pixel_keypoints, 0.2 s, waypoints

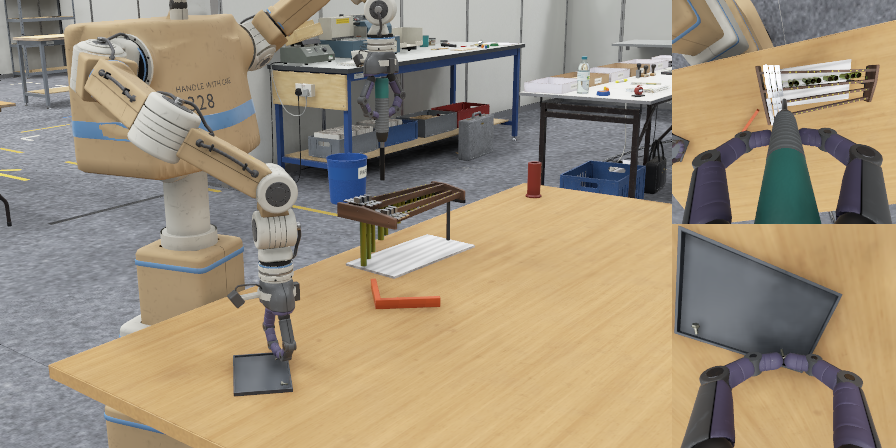R -99 234 1510, 2 96 27, -42 -23 88, 1, tips 0 -9 130, 0 8 131. L 101 -234 1912, 2 96 27, 76 -19 63, 24, tips 0 22 130, 0 -19 131. Base. Camera 640, -3 -96 -27

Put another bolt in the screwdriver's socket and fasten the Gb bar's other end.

R435605498440703499437698496t500503498i500495497 L544259500549340498539342502t500487493i500521488 B500500500
